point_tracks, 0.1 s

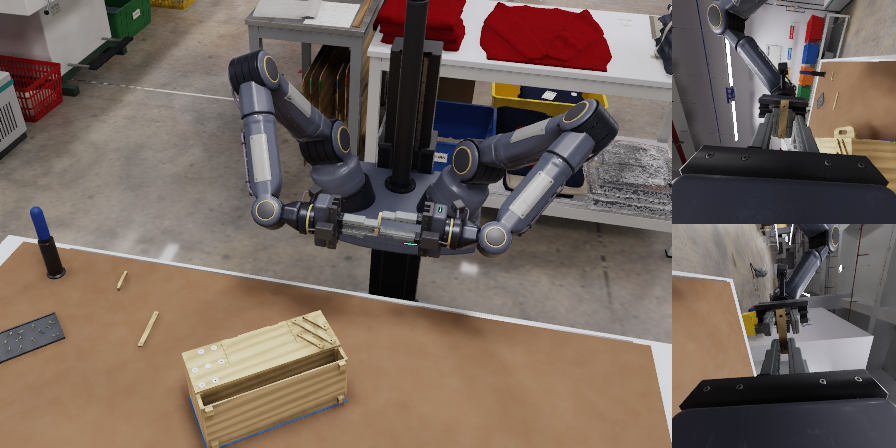R 76 8 1365, 98 15 -16, 2 -78 -62, 11. L 107 -1 1379, -98 -15 15, -2 78 62, 30. Base. Camera 1186, 2 -79 -62
0: (315.7, 218.7, 1.383)
1: (371.1, 232.7, 1.374)
2: (371.9, 221.2, 1.355)
10: (442.5, 231.3, 1.361)
11: (384.8, 231.8, 1.395)
12: (386.5, 213.2, 1.364)
base: (0.000, 0.000, 0.000)

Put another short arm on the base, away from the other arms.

0: (315.8, 218.7, 1.383)
1: (371.3, 230.7, 1.371)
2: (371.8, 223.2, 1.358)
10: (439.7, 230.1, 1.362)
11: (382.1, 230.7, 1.395)
12: (383.7, 212.1, 1.364)
